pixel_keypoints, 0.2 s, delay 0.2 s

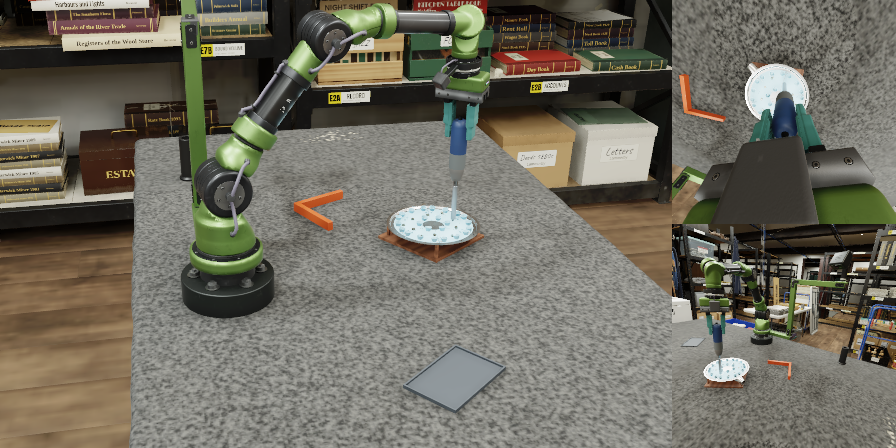R 250 -187 1659, 2 87 49, 90 20 -39, 34. Camera 1534, 1 -90 -43

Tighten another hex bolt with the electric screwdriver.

R625277501618361497627363505
